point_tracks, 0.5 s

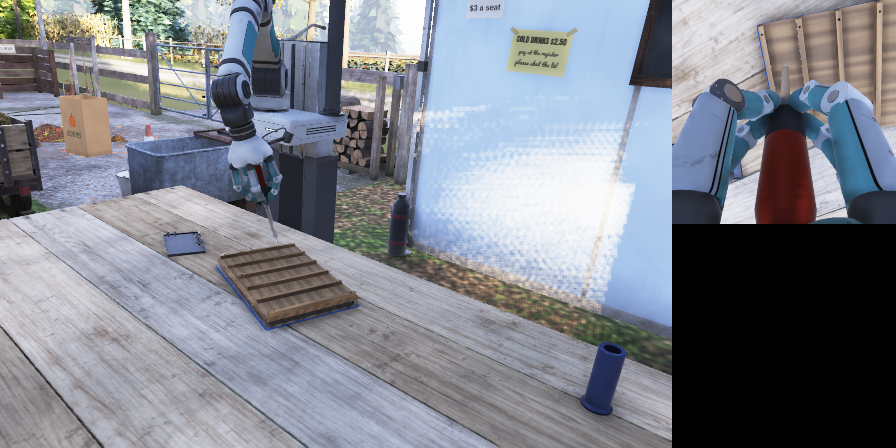R -178 -71 1174, 21 87 45, -53 49 -69, 21, tips 0 -19 145, 18 -6 146, 11 15 145, -10 14 145, -16 -5 146. Base. Camera 1293, 5 -94 -34
0: (247.2, 147.5, 1.120)
1: (267.0, 190.2, 1.188)
2: (256.4, 197.7, 1.160)
3: (0.000, -0.019, 0.145)
4: (0.018, -0.006, 0.146)
5: (0.011, 0.015, 0.145)
6: (-0.010, 0.014, 0.145)
7: (-0.016, -0.005, 0.146)
base: (0.000, 0.000, 0.000)

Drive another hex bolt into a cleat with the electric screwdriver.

0: (306.6, 149.5, 1.098)
1: (309.1, 197.9, 1.154)
2: (304.0, 201.1, 1.132)
3: (0.003, 0.001, 0.132)
4: (-0.010, 0.007, 0.124)
5: (-0.005, -0.011, 0.124)
6: (0.008, -0.009, 0.124)
7: (0.006, 0.002, 0.131)
